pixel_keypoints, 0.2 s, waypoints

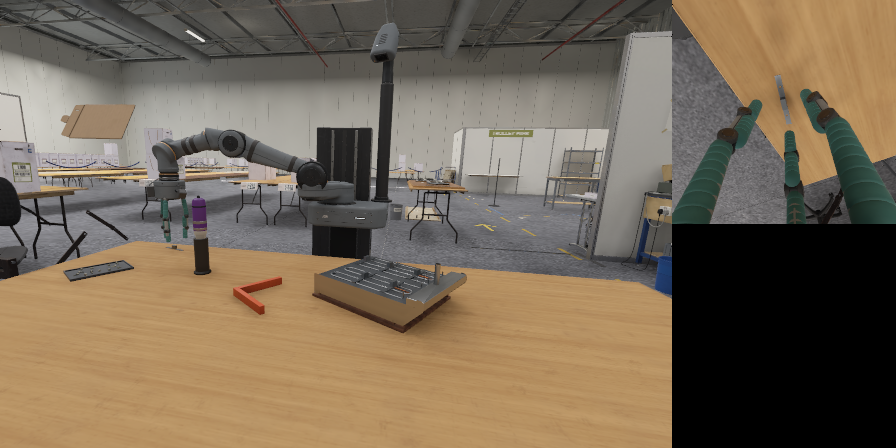R -589 42 1157, -2 98 18, 6 18 -98, 62. Base. Camera 1086, 2 -98 -19

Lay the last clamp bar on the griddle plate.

R335468500340515484336519518
